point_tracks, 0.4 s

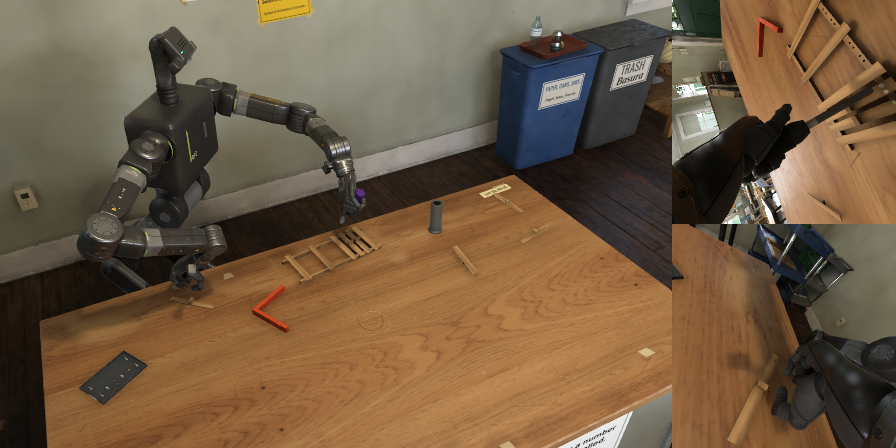R -441 198 1797, 4 80 59, -96 -14 26, 9, tips 17 30 106, 18 64 108, 6 43 74, -10 40 66, -21 39 60. L 95 -33 1861, 75 62 22, 47 -74 49, 0, tips 64 -97 79, 21 -31 76, 5 -27 65, -11 -26 61, -29 -45 74. Base. Camera 2001, -5 -80 -59
0: (180.9, 258.0, 1.726)
1: (193.1, 289.4, 1.793)
2: (184.6, 287.8, 1.801)
3: (0.017, 0.030, 0.106)
4: (0.018, 0.064, 0.108)
5: (0.006, 0.043, 0.074)
6: (-0.010, 0.040, 0.066)
7: (-0.021, 0.039, 0.060)
10: (336.5, 188.3, 1.835)
11: (366.8, 210.2, 1.866)
12: (364.0, 214.9, 1.856)
13: (0.064, -0.097, 0.079)
14: (0.021, -0.031, 0.076)
15: (0.005, -0.027, 0.065)
16: (-0.011, -0.026, 0.061)
17: (-0.029, -0.045, 0.074)
base: (0.000, 0.000, 0.000)

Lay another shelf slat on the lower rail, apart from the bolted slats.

0: (182.5, 267.1, 1.725)
1: (194.6, 298.1, 1.792)
2: (186.0, 296.5, 1.800)
4: (0.017, 0.064, 0.108)
7: (-0.021, 0.040, 0.059)
10: (336.5, 188.1, 1.834)
11: (366.7, 210.1, 1.865)
12: (363.9, 214.8, 1.856)
13: (0.064, -0.096, 0.080)
14: (0.021, -0.031, 0.073)
15: (0.005, -0.029, 0.062)
16: (-0.011, -0.028, 0.060)
